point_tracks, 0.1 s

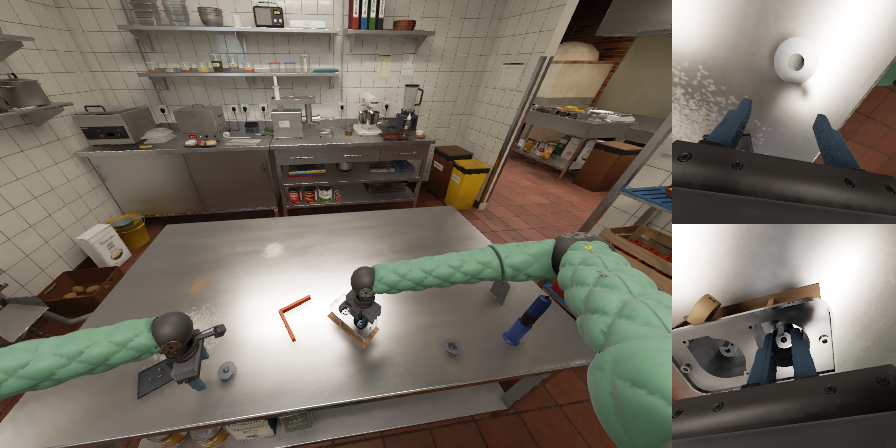R 87 338 775, 0 82 58, 73 40 -56, 17. L -380 418 638, 0 81 58, 33 55 -77, 72. Camera 1530, 0 -82 -58
0: (362.4, 299.2, 0.706)
1: (355.9, 317.3, 0.786)
2: (364.3, 324.1, 0.765)
10: (184.9, 349.3, 0.568)
11: (199.3, 387.7, 0.602)
12: (203.4, 353.6, 0.673)

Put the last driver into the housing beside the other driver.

0: (362.0, 300.1, 0.709)
1: (357.4, 319.7, 0.784)
2: (361.9, 323.4, 0.773)
10: (185.0, 349.4, 0.568)
11: (199.3, 387.8, 0.602)
12: (203.4, 353.7, 0.673)
